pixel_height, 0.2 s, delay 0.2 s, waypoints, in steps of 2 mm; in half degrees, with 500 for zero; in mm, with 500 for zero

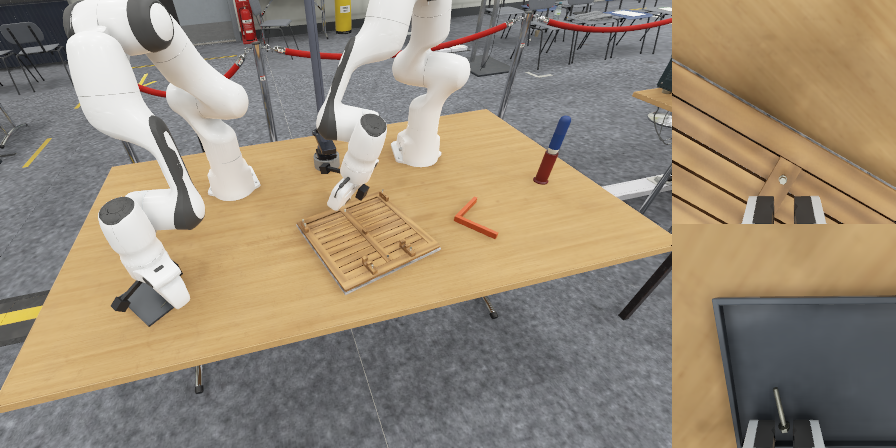R -464 689 540, 0 100 -1, -79 1 61, 11. L -2 638 852, -27 95 17, 52 -1 85, 12. Camera 1467, -3 65 76, 100 5 0

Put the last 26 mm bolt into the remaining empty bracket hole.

R163294395500492500500 L344198415
